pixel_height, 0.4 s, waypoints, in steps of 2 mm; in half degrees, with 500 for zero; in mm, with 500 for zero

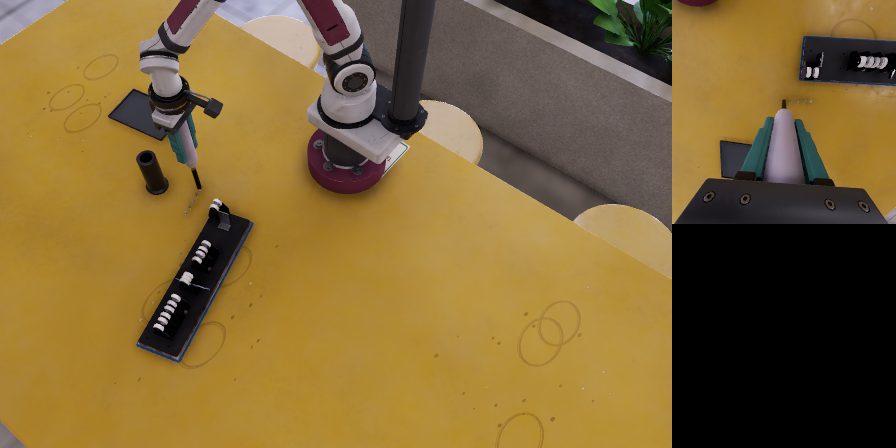R -286 976 760, -2 100 1, -40 1 -92, 29. Camera 1875, 0 85 52, 100 0 0

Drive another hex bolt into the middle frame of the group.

R176146465500500500471
